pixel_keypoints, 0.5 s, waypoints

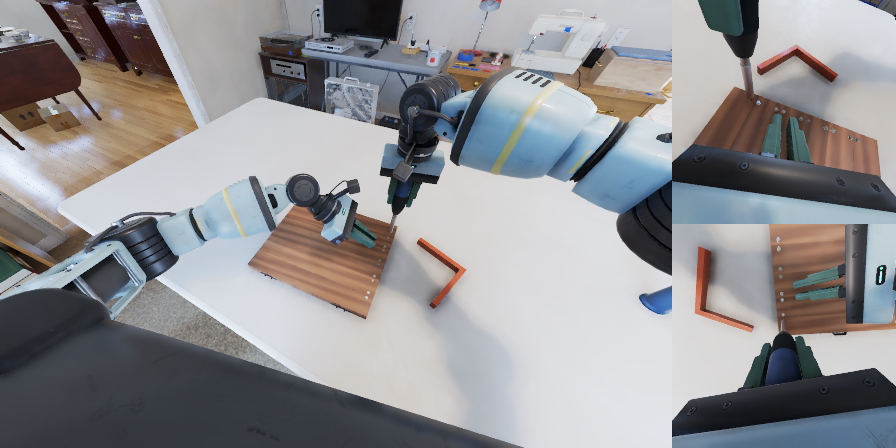R 146 -56 512, 0 64 77, -97 -19 16, 32. L 84 40 556, 76 54 35, -24 74 -62, 9. Base. Head 14 50. Camera 1267, 0 -64 -77

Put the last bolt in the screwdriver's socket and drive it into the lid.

R574401522565468523557466513 L496491530531538524533521531 B500500500 E500500
